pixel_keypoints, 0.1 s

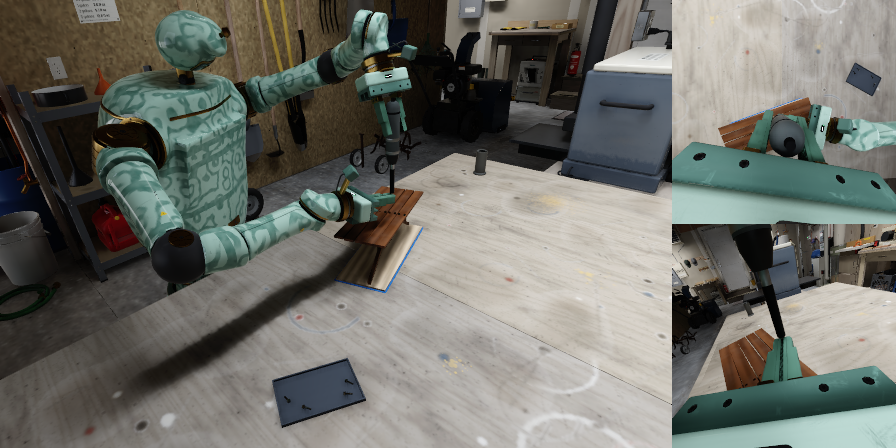R 127 -61 952, 85 -15 51, 53 38 -76, 2. L 128 -210 869, 27 95 14, -85 31 -44, 31. Base. Camera 601, -6 -87 -48

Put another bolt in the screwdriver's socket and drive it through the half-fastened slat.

R510469500549458497553461503 L543275503553357510560355494
